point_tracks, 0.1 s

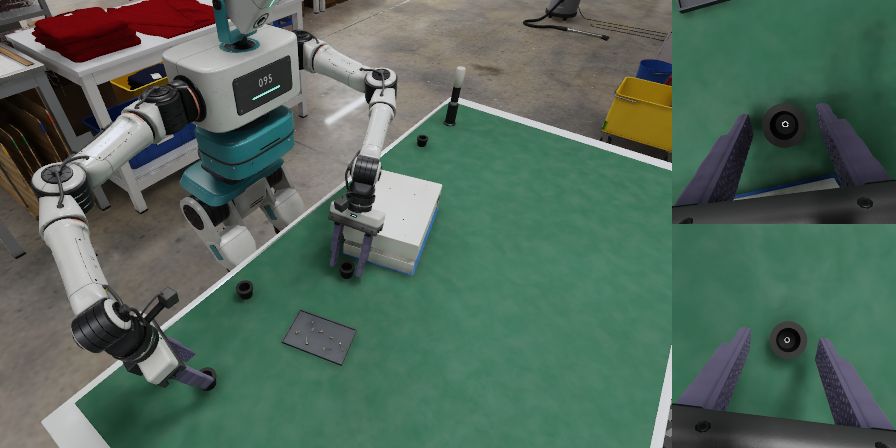R -278 286 816, 26 53 81, 66 51 -55, 64. L 28 108 1059, -16 89 42, -88 -32 35, 64. Base. Camera 840, 0 -73 -68
0: (158.0, 350.4, 0.719)
1: (185.0, 352.6, 0.839)
2: (205.2, 382.5, 0.793)
10: (354.2, 223.2, 1.008)
11: (331.5, 259.0, 1.073)
12: (360.3, 270.7, 1.044)
base: (0.000, 0.000, 0.000)

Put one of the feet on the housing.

0: (158.0, 350.5, 0.719)
1: (185.0, 352.6, 0.839)
2: (205.1, 382.5, 0.793)
10: (354.0, 225.5, 1.012)
11: (331.5, 261.1, 1.077)
12: (360.2, 272.8, 1.048)
